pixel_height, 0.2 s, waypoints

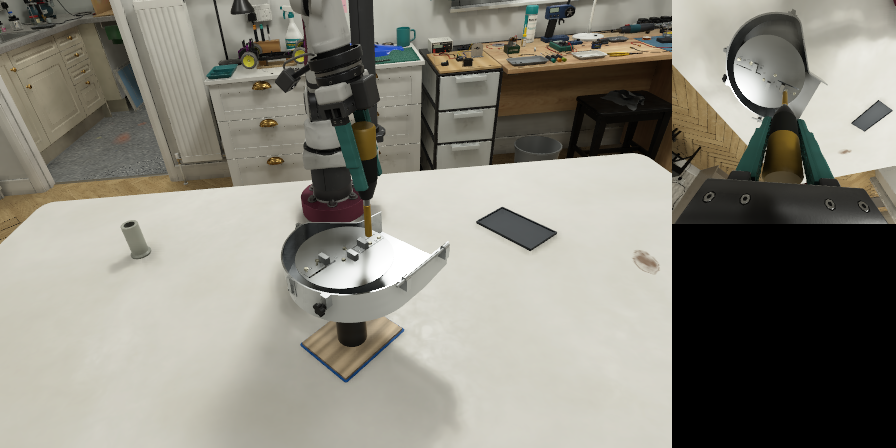R 19 295 560, 19 97 -11, 49 0 87, 36. Camera 613, -5 56 83, 100 9 0

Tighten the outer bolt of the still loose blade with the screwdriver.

R356176321500500500464
